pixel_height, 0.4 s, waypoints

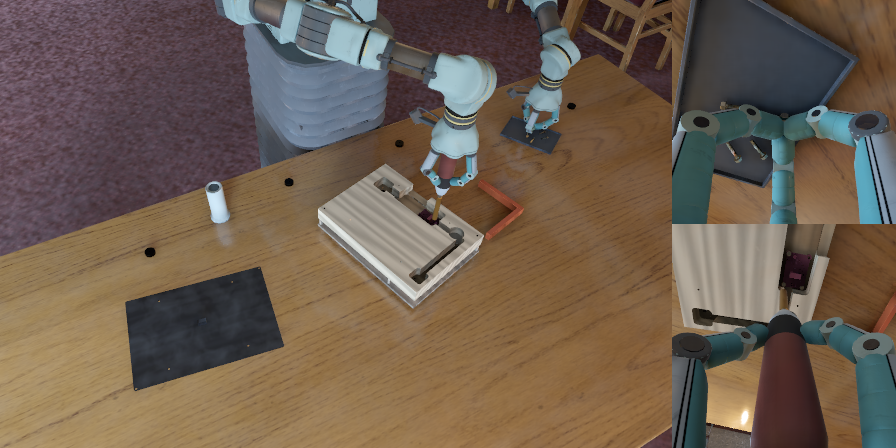R 236 786 775, 1 100 0, 92 -1 38, 26, tips 0 -22 144, 21 11 146, -14 9 143. L 575 1000 1185, 0 100 0, -41 0 91, 0, tips 0 8 132, 7 -4 132, -6 -4 132. Base. Camera 1002, 1 77 64, 100 -1 0

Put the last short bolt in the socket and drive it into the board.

R446170226500501500485t499523488i469480478m526487482 L532127001500500500500t500497498i496502498m504502497 B500500500
